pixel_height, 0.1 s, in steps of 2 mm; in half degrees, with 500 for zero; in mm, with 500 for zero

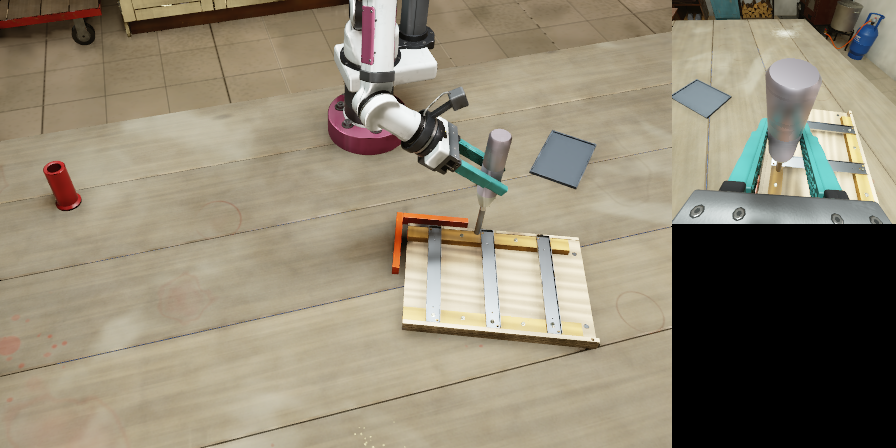R 263 739 771, 84 54 -7, -8 0 -100, 36. Camera 1668, 0 74 67, 100 0 0

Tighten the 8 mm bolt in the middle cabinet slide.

R496178463500500500464
